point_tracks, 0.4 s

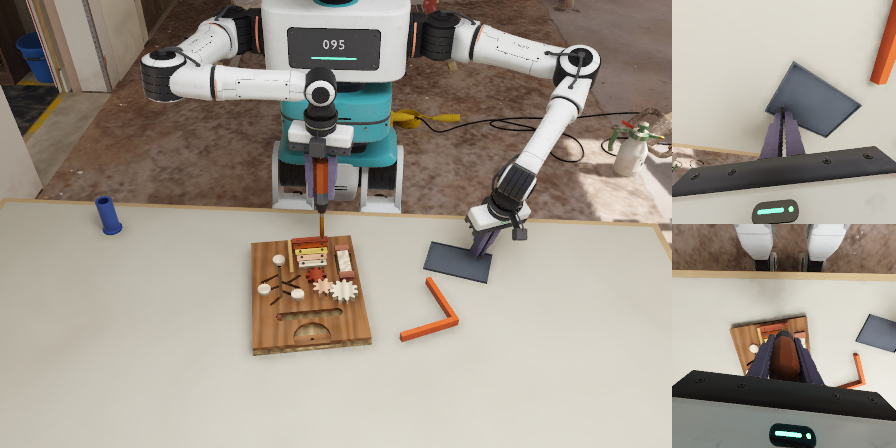R -32 -72 1299, -1 75 66, 98 13 -13, 33. L 338 60 1384, -10 55 83, -94 22 -26, 6. Base. Camera 975, 0 -75 -66
0: (320.1, 145.7, 1.220)
1: (308.8, 189.4, 1.303)
2: (332.3, 192.3, 1.295)
10: (493.6, 220.2, 1.285)
11: (472.5, 249.7, 1.380)
12: (482.2, 247.2, 1.387)
base: (0.000, 0.000, 0.000)

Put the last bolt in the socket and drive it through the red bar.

0: (320.3, 145.2, 1.219)
1: (311.2, 189.2, 1.301)
2: (330.3, 191.6, 1.295)
10: (494.4, 219.4, 1.282)
11: (472.8, 249.2, 1.377)
12: (483.2, 246.5, 1.385)
